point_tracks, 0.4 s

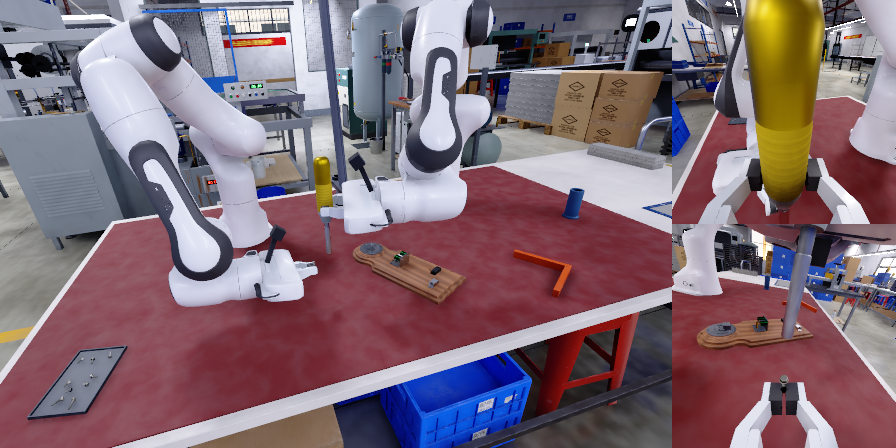R -57 100 761, 96 -11 26, 28 26 -92, 3. L -19 -37 711, -100 6 2, -1 -44 90, 34. Camera 519, -6 -90 -44
0: (255.1, 275.7, 0.730)
1: (308.5, 265.7, 0.772)
2: (310.6, 269.5, 0.751)
10: (383.0, 202.0, 0.708)
11: (326.0, 200.4, 0.735)
12: (325.6, 210.5, 0.686)

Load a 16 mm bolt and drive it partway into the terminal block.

0: (266.1, 276.8, 0.741)
1: (317.9, 262.8, 0.779)
2: (320.6, 268.6, 0.757)
10: (379.6, 203.4, 0.708)
11: (322.4, 204.9, 0.718)
12: (322.2, 208.8, 0.700)
